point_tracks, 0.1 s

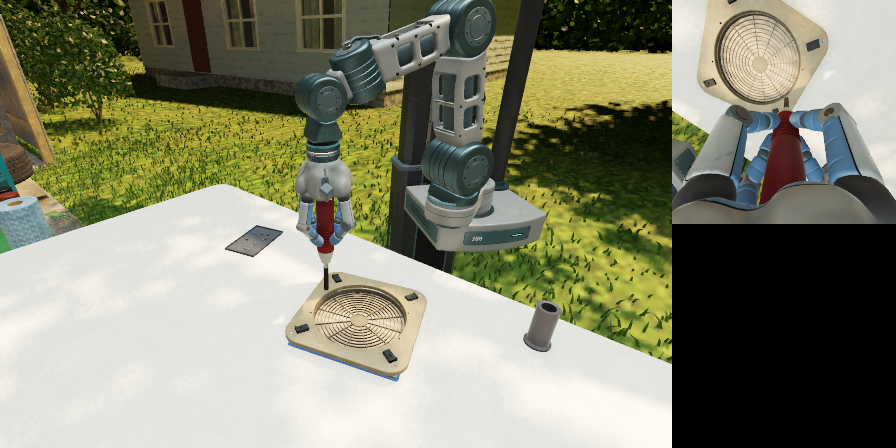R -19 20 715, 2 87 49, -76 -31 58, 26, tips 0 -20 156, 24 0 156, 0 25 156, -22 0 157. Base. Camera 523, 0 -88 -47
0: (323.2, 176.7, 0.656)
1: (334.5, 236.7, 0.702)
2: (317.3, 229.2, 0.728)
3: (0.000, -0.020, 0.156)
4: (0.024, 0.000, 0.156)
5: (0.000, 0.025, 0.156)
6: (-0.022, 0.000, 0.157)
base: (0.000, 0.000, 0.000)

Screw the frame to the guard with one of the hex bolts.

0: (322.8, 176.4, 0.657)
1: (331.2, 235.1, 0.707)
2: (319.6, 230.1, 0.725)
3: (0.000, 0.001, 0.144)
4: (-0.016, -0.003, 0.126)
5: (-0.002, -0.010, 0.134)
6: (0.016, -0.004, 0.131)
